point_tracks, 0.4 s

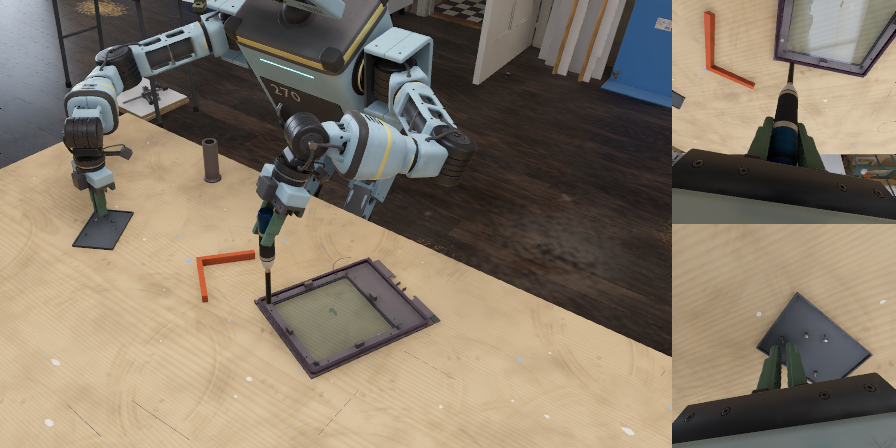R -571 -37 1628, -3 81 59, 70 44 -56, 9. L -137 19 1271, -41 84 36, 48 53 -69, 30. Base. Camera 989, 4 -80 -59
0: (90.3, 165.2, 1.557)
1: (96.3, 205.1, 1.636)
2: (102.4, 210.2, 1.619)
10: (286.7, 178.2, 1.227)
11: (268.1, 240.2, 1.253)
12: (257.3, 225.9, 1.288)
base: (0.000, 0.000, 0.000)

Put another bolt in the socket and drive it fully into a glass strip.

0: (90.4, 165.1, 1.557)
1: (96.3, 204.9, 1.636)
2: (102.5, 210.1, 1.620)
10: (286.7, 179.2, 1.230)
11: (264.8, 236.7, 1.266)
12: (260.5, 231.0, 1.280)
